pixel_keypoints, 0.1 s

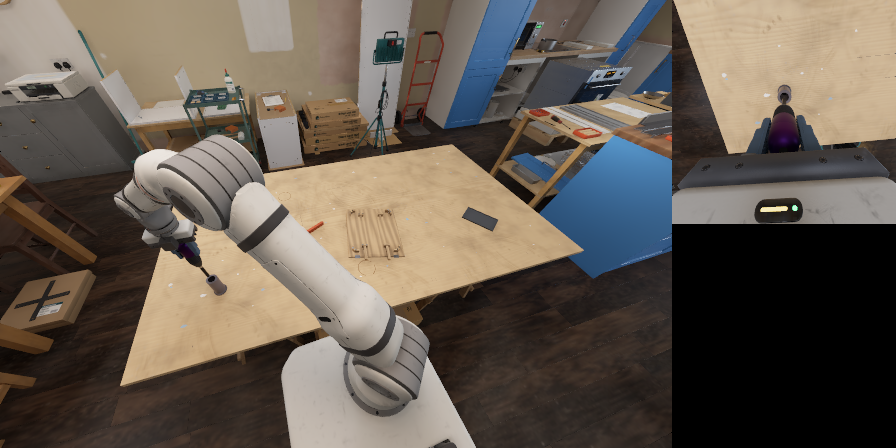R -451 88 686, -1 64 77, 97 -18 17, 35. Base. Head -19 48. Camera 824, 0 -67 -74

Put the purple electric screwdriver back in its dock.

R335511524352547525359545516 B500500500 E501500
